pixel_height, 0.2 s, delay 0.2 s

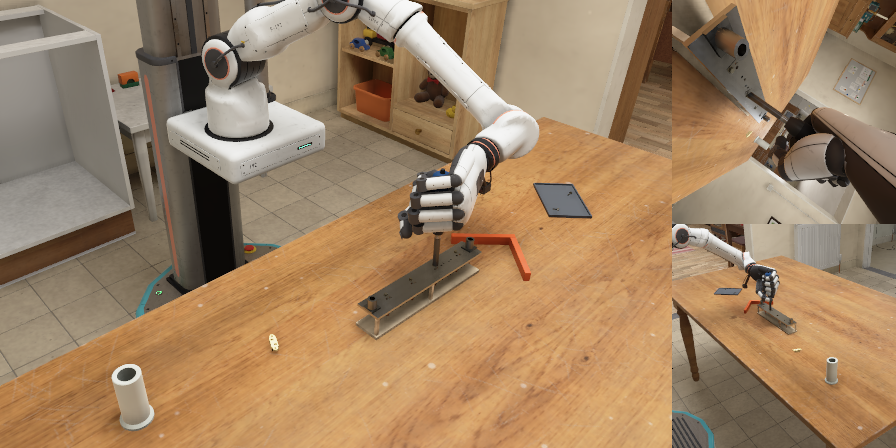R 101 557 885, -98 20 -8, 11 16 -98, 0, tips 49 92 146, 29 59 91, 8 55 93, -14 51 86, -31 49 81. Base. Camera 717, 1 55 84, 100 -1 0

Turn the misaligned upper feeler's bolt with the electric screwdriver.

R386215156501499502500t499501500i501507493m500509492r498511491l500507491 B500500500
